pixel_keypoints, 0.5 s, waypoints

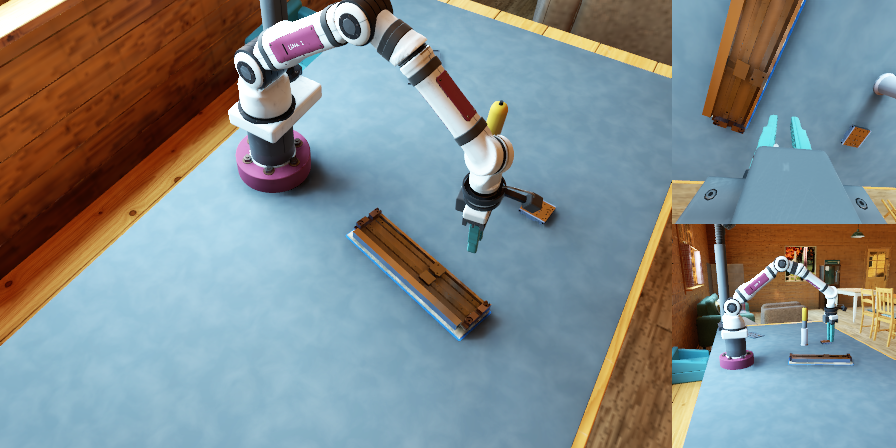R 263 31 1043, 12 56 82, 44 -77 46, 19. Camera 946, 0 -61 -80

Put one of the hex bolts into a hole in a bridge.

R624374572626433575623412570
